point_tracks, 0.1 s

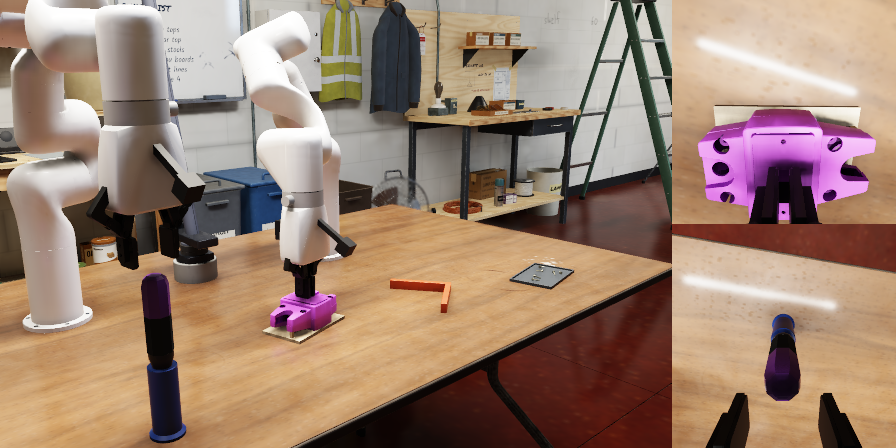R -233 26 788, 1 97 24, -66 19 -73, 50. L -58 112 1182, 1 98 20, -56 18 -81, 7. Camera 472, -2 -97 -24
0: (139.4, 147.3, 0.759)
1: (171.8, 237.7, 0.813)
2: (122.5, 249.7, 0.762)
10: (302.5, 219.8, 1.158)
11: (299.7, 284.5, 1.171)
12: (308.3, 280.8, 1.193)

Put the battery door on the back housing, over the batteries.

0: (139.3, 147.3, 0.759)
1: (171.9, 237.6, 0.813)
2: (122.2, 249.7, 0.762)
10: (302.7, 220.1, 1.160)
11: (301.2, 284.2, 1.176)
12: (307.6, 281.4, 1.192)
